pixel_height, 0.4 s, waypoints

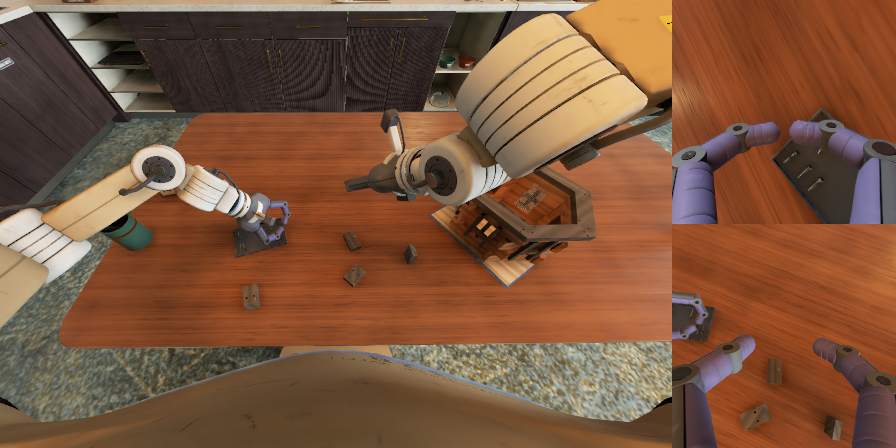R 64 313 326, -27 71 65, 92 0 38, 48, tips 0 -33 146, 0 32 146. L -140 513 347, 47 86 21, -41 43 -80, 7, tips 0 12 129, 0 -11 130. Base. Head 0 55. Camera 573, 0 82 57, 100 0 0

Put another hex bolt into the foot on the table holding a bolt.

R368177261500500500501t500500500i500501500 L257223061496543545501t500499501i500499501 E500500
